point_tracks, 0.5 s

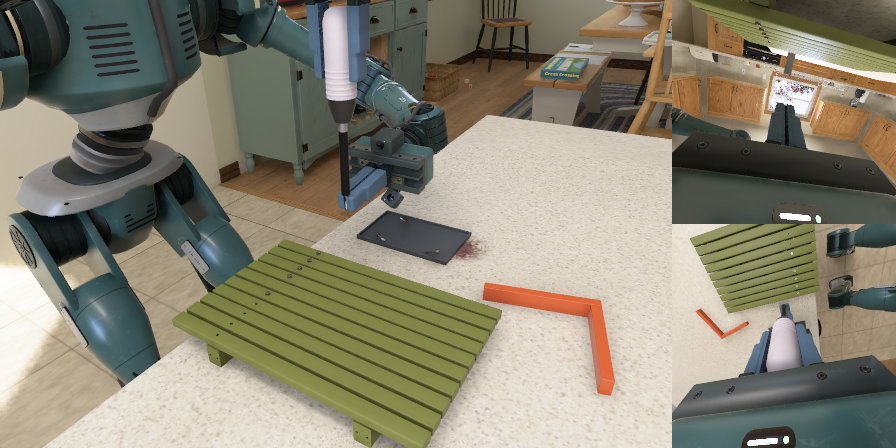R 4 -166 528, 5 87 48, -82 -24 52, 33. L 18 -31 612, -56 52 -64, 82 24 -52, 2. Base. Camera 394, -4 -87 -48
0: (333.2, -64.2, 0.470)
1: (360.4, 68.3, 0.514)
2: (318.8, 64.4, 0.542)
10: (396.6, 155.1, 0.689)
11: (357.0, 199.6, 0.607)
12: (342.2, 195.8, 0.618)
base: (0.000, 0.000, 0.000)

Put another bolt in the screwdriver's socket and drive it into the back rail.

0: (333.2, -60.6, 0.472)
1: (347.0, 69.9, 0.524)
2: (331.4, 68.5, 0.535)
10: (396.3, 157.8, 0.690)
11: (356.2, 201.8, 0.608)
12: (342.6, 198.2, 0.618)
